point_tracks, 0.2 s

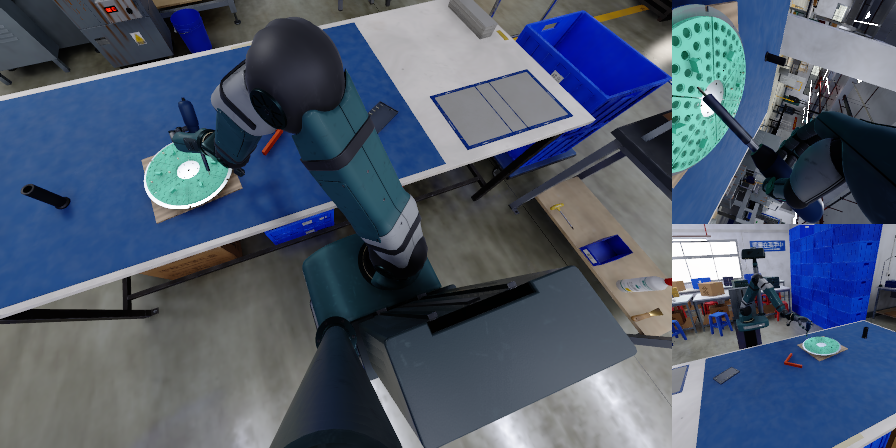R -412 -267 653, -31 -65 70, -95 20 -23, 24, tips 17 28 124, 22 67 125, 5 67 125. Base. Camera 707, 0 -36 -93
0: (187.4, 148.3, 0.569)
1: (201.9, 130.5, 0.658)
2: (185.3, 132.2, 0.648)
3: (0.017, 0.028, 0.124)
4: (0.022, 0.067, 0.125)
5: (0.005, 0.067, 0.125)
base: (0.000, 0.000, 0.000)

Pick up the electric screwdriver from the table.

0: (177.0, 157.0, 0.569)
1: (183.9, 133.1, 0.643)
2: (172.7, 135.3, 0.636)
3: (0.019, 0.053, 0.115)
4: (0.020, 0.049, 0.119)
5: (0.005, 0.059, 0.122)
